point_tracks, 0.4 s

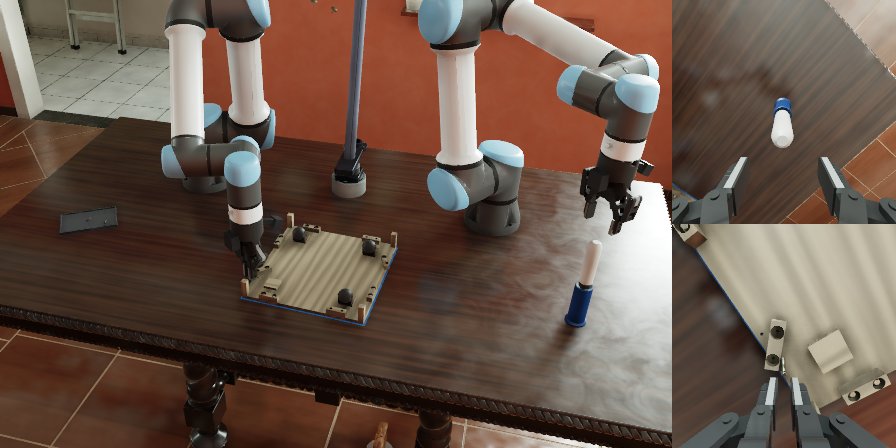R -205 106 1671, -1 83 56, 65 43 -63, 12. L 546 -13 1435, -2 83 55, 45 50 -74, 63. Camera 1075, 1 -83 -56
0: (245.8, 225.7, 1.604)
1: (245.2, 264.2, 1.681)
2: (252.9, 270.5, 1.661)
10: (615.8, 165.2, 1.369)
11: (616.5, 226.9, 1.404)
12: (587.0, 207.0, 1.465)

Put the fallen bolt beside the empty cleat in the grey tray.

0: (246.5, 228.4, 1.609)
1: (245.9, 266.8, 1.686)
2: (253.6, 273.0, 1.666)
10: (615.8, 165.0, 1.369)
11: (616.6, 226.8, 1.404)
12: (587.0, 206.9, 1.465)
